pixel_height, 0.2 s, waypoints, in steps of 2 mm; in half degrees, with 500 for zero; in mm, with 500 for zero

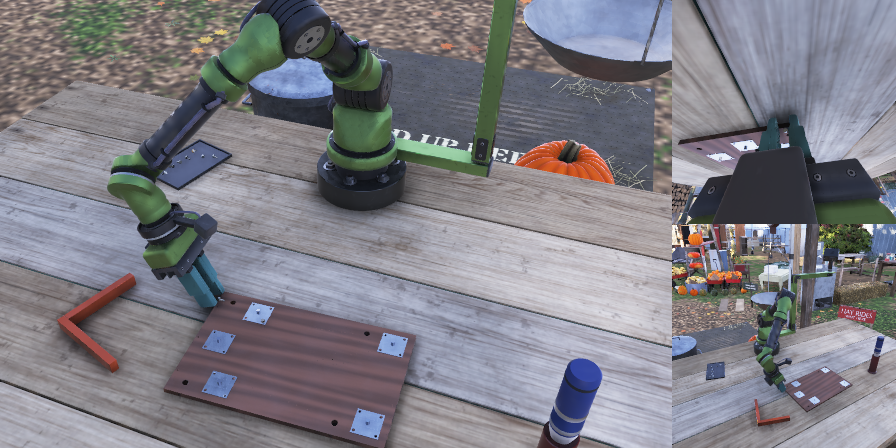R -205 723 710, 38 92 -12, 30 0 95, 17. Camera 1502, -1 64 77, 100 1 0

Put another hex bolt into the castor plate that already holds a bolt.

R209293389499498499500
